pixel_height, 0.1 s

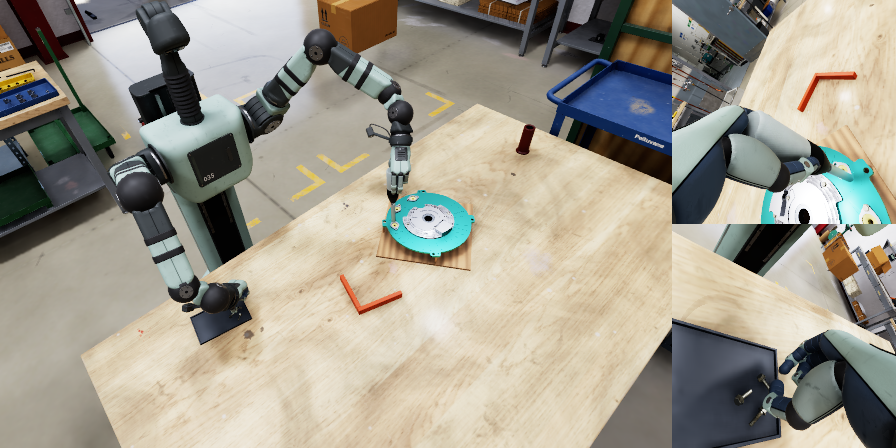R -339 961 634, 0 100 0, 11 0 99, 3, tips 15 28 91, 15 51 92, 5 36 62, -8 34 56. L 115 791 897, -3 100 -4, 1 4 100, 24, tips 26 -20 104, 19 -60 105, 4 -54 104, -8 -36 47. Base. Camera 983, -5 72 69, 100 7 0

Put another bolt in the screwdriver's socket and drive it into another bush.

R237303023500500500501t500500499i501500500m500500500r500500500 L393186188501501501488t485469488i499518495m501509496r500500500 B500500500
